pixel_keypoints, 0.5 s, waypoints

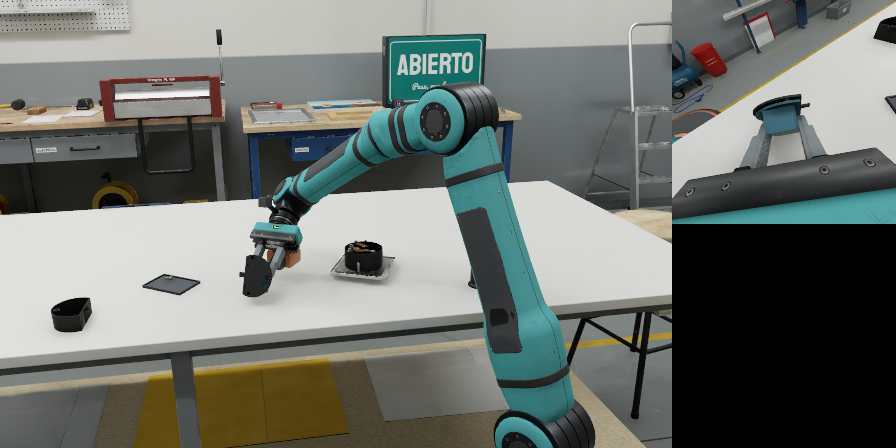R -167 104 1413, -28 76 -58, -94 -10 33, 36. Camera 607, -2 -95 -32

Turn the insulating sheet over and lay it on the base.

R459443470459519502441516500
